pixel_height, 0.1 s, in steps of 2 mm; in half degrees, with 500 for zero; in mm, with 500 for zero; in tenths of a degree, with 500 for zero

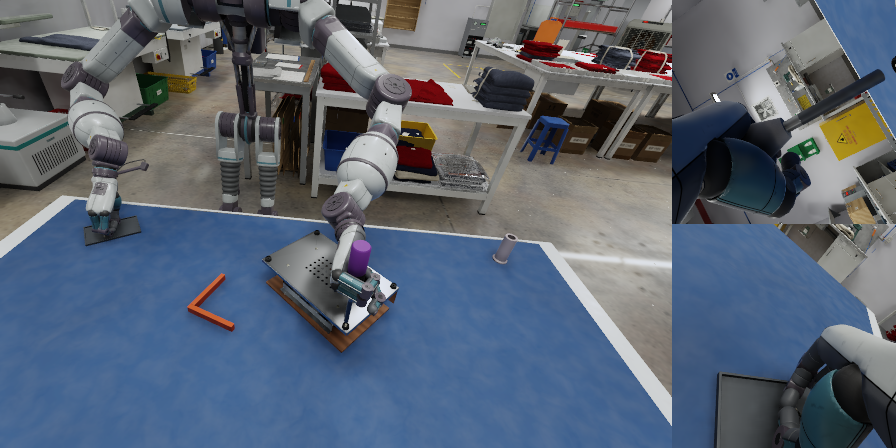R -643 699 805, -7 100 -6, 6 -6 -100, 0, tips 24 50 133, 28 66 135, 9 54 88. L 140 458 392, 72 3 -69, 69 8 72, 0, tips 48 -74 129, 29 -47 85, 7 -47 84. Base. Camera 1461, 6 60 80, 100 -10 0

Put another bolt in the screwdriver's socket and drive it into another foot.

R111231380500500501500t500502499i501496499m500500496 L387299502500500501500t498496498i502490486m500489490 B500500500
